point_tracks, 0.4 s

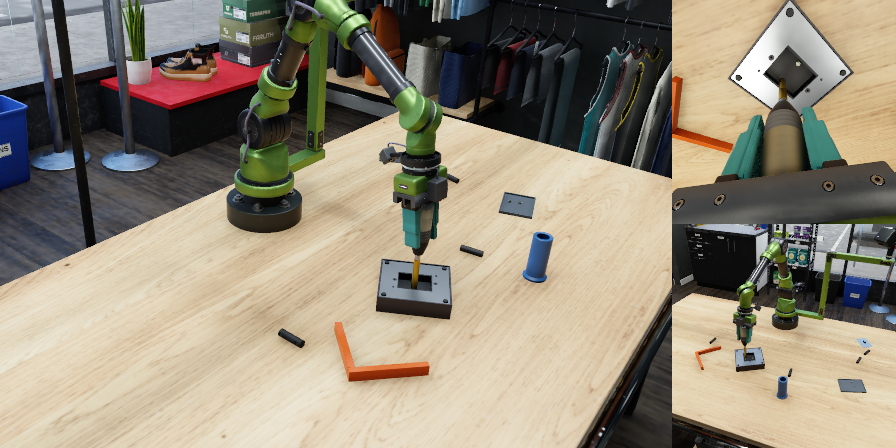R 152 21 1219, 5 92 39, 69 -32 65, 39. Camera 732, 5 -88 -48
0: (419.7, 170.9, 1.172)
1: (409.7, 240.2, 1.200)
2: (429.8, 229.4, 1.238)

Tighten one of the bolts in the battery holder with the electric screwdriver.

0: (420.1, 172.8, 1.172)
1: (411.9, 241.0, 1.203)
2: (428.5, 232.0, 1.235)
